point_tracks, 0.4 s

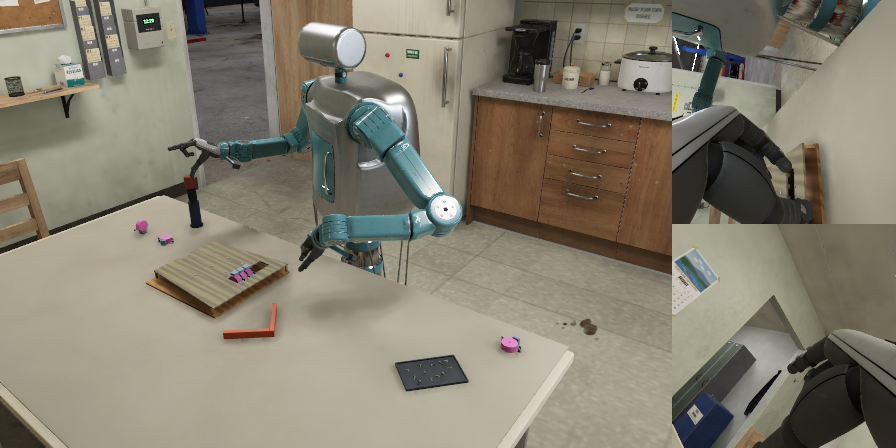R -537 -218 1994, -81 59 -7, -47 -71 -52, 75, tips 15 -16 120, 15 105 124, 6 44 74. L -95 108 1628, -54 73 43, 2 52 -85, 20, tips 15 -22 125, 15 -71 126, 6 -43 74. Base. Camera 899, -3 -90 -43
0: (208.8, 140.4, 2.003)
1: (188.8, 170.7, 2.019)
2: (172.0, 149.7, 1.970)
3: (0.015, -0.016, 0.120)
4: (0.015, 0.105, 0.124)
5: (0.006, 0.044, 0.074)
10: (323.6, 230.6, 1.576)
11: (301.1, 265.2, 1.611)
12: (301.5, 257.0, 1.645)
13: (0.015, -0.022, 0.125)
14: (0.015, -0.071, 0.126)
15: (0.006, -0.043, 0.074)
base: (0.000, 0.000, 0.000)

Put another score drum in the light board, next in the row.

0: (208.8, 140.5, 2.003)
1: (188.8, 170.9, 2.019)
2: (171.9, 149.7, 1.970)
3: (0.014, -0.017, 0.120)
4: (0.016, 0.106, 0.124)
5: (0.007, 0.044, 0.074)
10: (340.2, 236.6, 1.575)
11: (310.1, 266.3, 1.603)
12: (312.1, 259.4, 1.639)
14: (0.015, -0.072, 0.126)
